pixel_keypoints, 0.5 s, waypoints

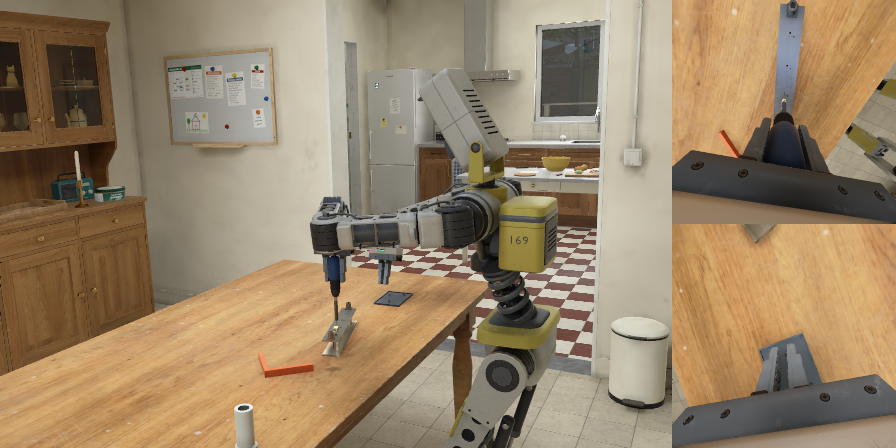R 166 200 2254, -9 99 -7, -81 -3 58, 10. L -2 157 1879, 3 98 19, 94 3 -34, 36. Base. Camera 1481, -4 -98 -19

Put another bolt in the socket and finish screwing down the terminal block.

R552536526556584540549583540 L497518500505578501491577499 B500500500
